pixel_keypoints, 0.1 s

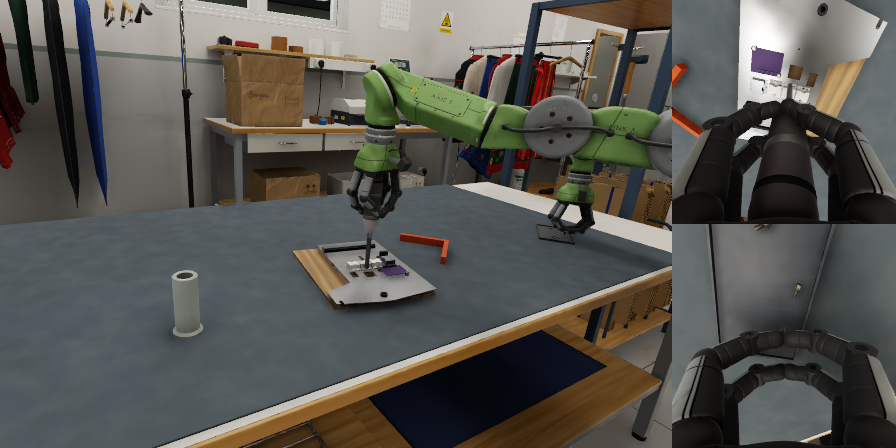R 690 27 1252, -7 97 24, 99 11 -13, 0, tips 18 -6 130, 18 7 130, -18 6 130, -18 -5 130. L 80 -29 901, -5 92 40, -85 17 -50, 0, tips 22 4 141, 18 -10 143, -18 -9 143, -18 17 145. Base. Camera 404, 6 -95 -31

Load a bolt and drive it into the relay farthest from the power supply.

R737453500t500508494i500487492m500488493r500513491 L542386494533469494541467494t496493495i500522488m500521488r500472486 B500500500
